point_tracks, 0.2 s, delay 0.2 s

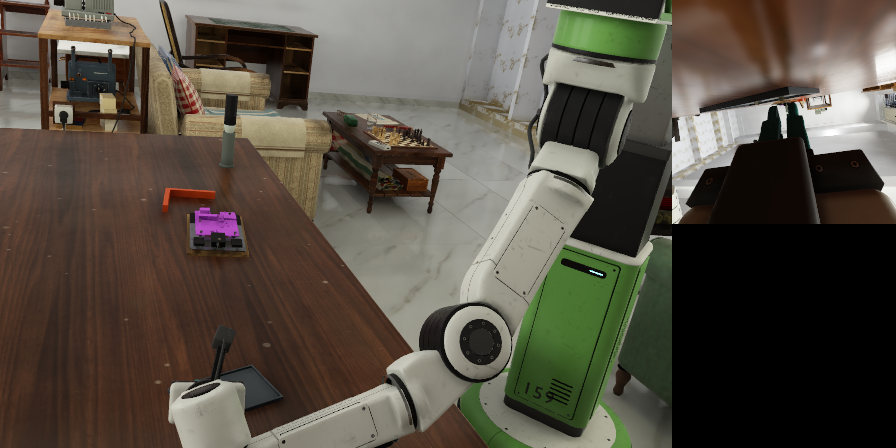R -192 244 962, -22 10 97, -97 -5 -22, 12. Base. Camera 629, 13 -92 -36
0: (206.5, 403.6, 0.845)
1: (215.0, 389.7, 0.965)
2: (192.7, 389.7, 0.958)
base: (0.000, 0.000, 0.000)

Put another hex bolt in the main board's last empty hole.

0: (206.0, 409.4, 0.849)
1: (214.6, 394.9, 0.969)
2: (192.3, 395.0, 0.962)
